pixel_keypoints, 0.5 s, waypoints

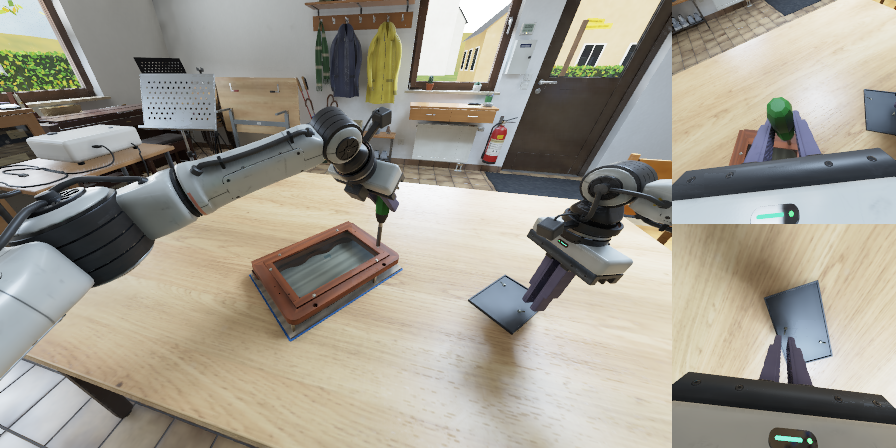R 407 158 491, 0 84 55, -10 -55 83, 10. L 116 -49 556, 45 29 84, 77 35 -53, 30. Base. Camera 438, 0 -84 -55

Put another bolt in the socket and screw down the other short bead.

R727547499 L531436507552472520545467492 B500500500
